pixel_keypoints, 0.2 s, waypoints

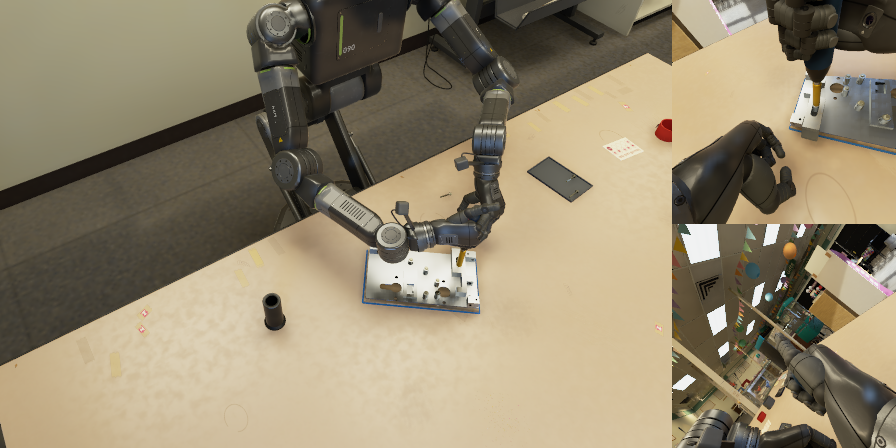R 324 -45 1146, 69 -62 37, 70 43 -57, 0, tips 67 94 79, 21 35 72, 5 31 68, -11 27 63, -27 39 74. L 323 3 1318, -37 56 74, -55 -77 31, 5, tips 17 -32 107, 18 -62 108, 6 -43 74, -10 -40 66, -21 -39 59. Base. Camera 1057, 0 -64 -77

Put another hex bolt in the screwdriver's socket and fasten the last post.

R614523503644467503652473503t498501501i500500495m500502493r499503496l500500497 L657457500t500500500i500500500m500500500r500500499l500500500 B500500500
